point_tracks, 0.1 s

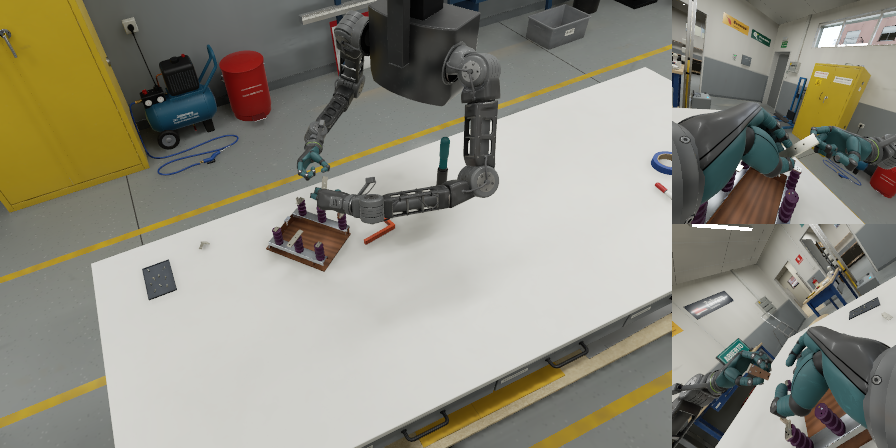R -58 -164 1720, 53 69 -49, -84 37 -39, 19, tips 17 23 107, 17 70 108, 6 44 74, -10 40 66. L -38 -101 1650, -22 -18 96, 97 6 24, 13, tips 15 -33 124, 23 -61 126, 6 -61 125, -10 -42 58. Base. Camera 1340, -8 -69 -71
0: (300.2, 152.3, 1.778)
1: (322.7, 172.6, 1.727)
2: (312.9, 176.4, 1.712)
3: (0.017, 0.023, 0.107)
4: (0.017, 0.070, 0.108)
5: (0.006, 0.044, 0.074)
6: (-0.010, 0.040, 0.066)
10: (331.2, 196.8, 1.536)
11: (328.1, 192.3, 1.654)
12: (318.1, 191.6, 1.647)
13: (0.015, -0.033, 0.124)
14: (0.023, -0.061, 0.126)
15: (0.006, -0.061, 0.125)
16: (-0.010, -0.042, 0.058)
base: (0.000, 0.000, 0.000)

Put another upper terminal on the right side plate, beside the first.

0: (300.2, 152.2, 1.778)
1: (322.7, 172.6, 1.727)
2: (312.9, 176.3, 1.712)
5: (0.006, 0.043, 0.074)
10: (327.2, 194.9, 1.528)
11: (325.2, 195.5, 1.648)
12: (319.1, 194.6, 1.645)
13: (0.015, -0.040, 0.123)
14: (0.023, -0.057, 0.124)
15: (0.006, -0.059, 0.124)
